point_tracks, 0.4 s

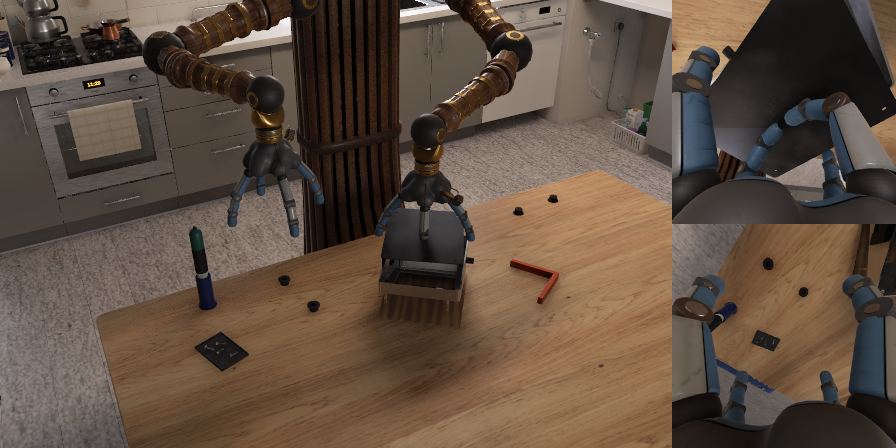R -140 -36 1576, 4 86 51, 43 45 -78, 195, tips 0 -110 179, 109 0 179, 0 109 179, -109 0 179. L 226 25 1704, 4 86 52, -16 52 -84, 11, tips 0 15 163, 115 0 177, 0 -16 162, -116 0 177. Base. Camera 1832, -4 -86 -51
0: (271.2, 161.8, 1.514)
1: (260.1, 189.0, 1.660)
2: (293.1, 228.7, 1.491)
3: (0.000, -0.110, 0.179)
4: (0.109, 0.000, 0.179)
5: (0.000, 0.109, 0.179)
6: (-0.109, 0.000, 0.179)
10: (424.9, 191.3, 1.642)
11: (423.1, 235.9, 1.690)
12: (423.7, 229.4, 1.717)
13: (0.000, 0.015, 0.163)
14: (0.115, 0.000, 0.177)
15: (0.000, -0.016, 0.162)
16: (-0.116, 0.000, 0.177)
base: (0.000, 0.000, 0.000)

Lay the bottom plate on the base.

0: (271.2, 162.0, 1.514)
1: (260.1, 189.2, 1.660)
2: (293.1, 228.8, 1.492)
10: (419.8, 198.4, 1.647)
11: (417.8, 241.5, 1.701)
12: (418.8, 237.4, 1.717)
13: (0.000, 0.001, 0.151)
14: (0.116, 0.000, 0.177)
15: (0.001, 0.008, 0.142)
